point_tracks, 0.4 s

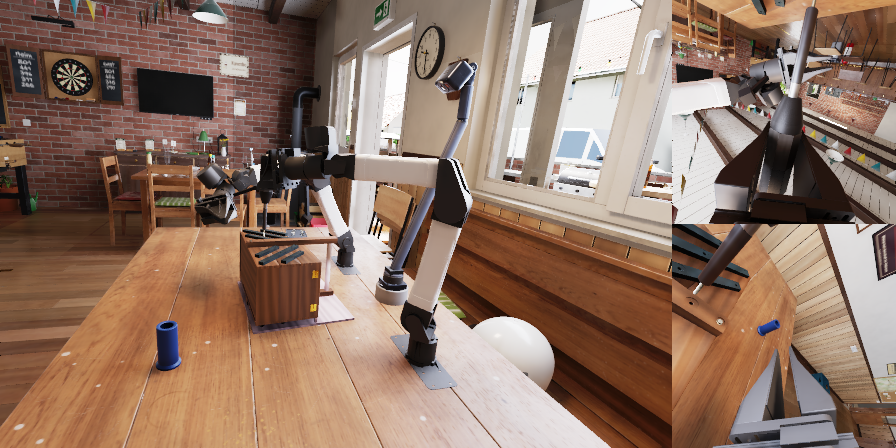R -298 -13 946, 4 54 -84, -25 -81 -53, 14. L -188 -99 930, -88 -4 48, -48 18 -86, 34. Camera 483, 7 -97 -24
0: (233.3, 196.9, 1.047)
1: (226.8, 223.1, 0.955)
2: (221.5, 212.8, 0.937)
10: (301.4, 185.0, 0.872)
11: (257.0, 186.6, 0.907)
12: (270.4, 184.8, 0.953)

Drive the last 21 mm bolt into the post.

0: (233.2, 196.9, 1.047)
1: (226.8, 223.1, 0.955)
2: (221.5, 212.8, 0.937)
10: (299.5, 186.9, 0.876)
11: (256.8, 188.8, 0.915)
12: (267.5, 187.2, 0.952)
